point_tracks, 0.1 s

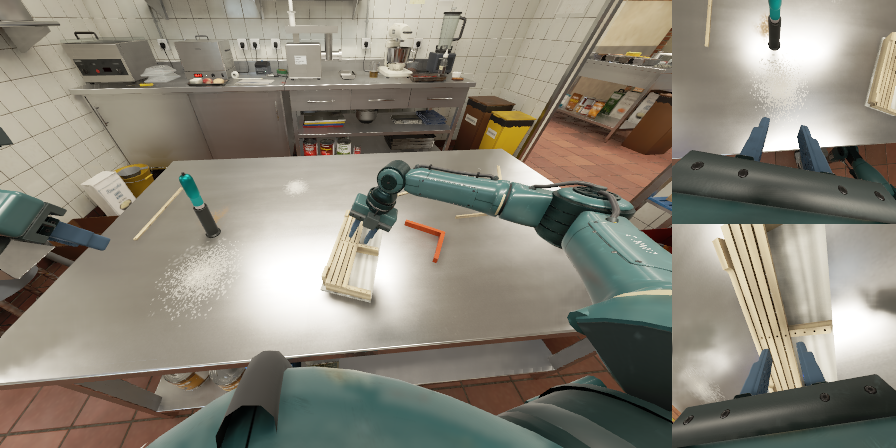R 67 34 636, -29 66 69, 92 40 1, 35. L -396 26 352, 7 39 92, 99 11 -12, 40. Base. Head -15 42. Camera 537, 0 -74 -67
0: (376.4, 204.7, 0.553)
1: (349.7, 231.1, 0.636)
2: (367.5, 238.8, 0.637)
10: (-39.5, 203.3, 0.242)
11: (99.4, 241.6, 0.348)
12: (67.1, 237.1, 0.356)
base: (0.000, 0.000, 0.000)
head: (-0.263, 0.735)

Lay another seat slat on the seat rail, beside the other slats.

0: (372.2, 185.7, 0.550)
1: (345.3, 216.1, 0.633)
2: (372.1, 225.4, 0.628)
10: (-39.4, 203.3, 0.242)
11: (99.4, 241.7, 0.348)
12: (67.1, 237.1, 0.356)
head: (-0.261, 0.735)
